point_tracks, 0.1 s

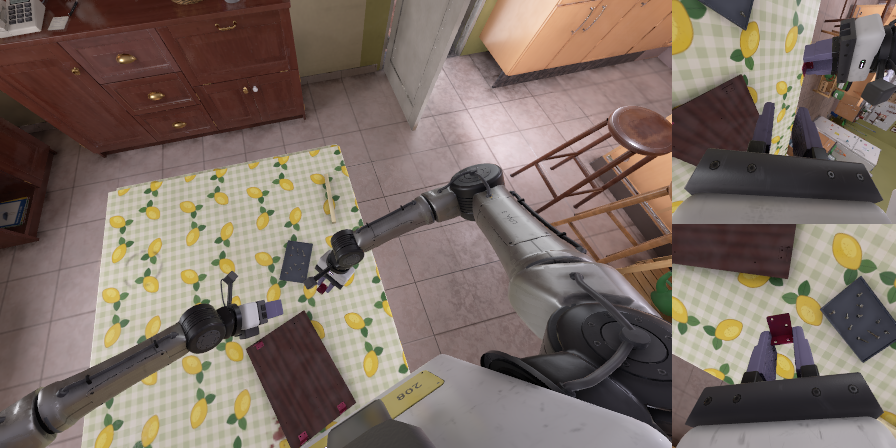R -27 178 728, -32 68 66, -77 -59 23, 23. L -163 222 629, 66 4 75, 71 -36 -61, 25. Base. Camera 872, 0 -36 -93
0: (339.1, 259.0, 0.648)
1: (331.4, 286.5, 0.723)
2: (320.6, 277.3, 0.733)
10: (227.0, 319.9, 0.540)
11: (277.6, 306.6, 0.615)
12: (268.2, 309.0, 0.643)
base: (0.000, 0.000, 0.000)

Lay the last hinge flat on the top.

0: (340.1, 264.3, 0.637)
1: (323.2, 288.3, 0.709)
2: (319.0, 283.0, 0.714)
10: (235.7, 317.7, 0.550)
11: (284.8, 298.9, 0.620)
12: (277.4, 303.6, 0.649)
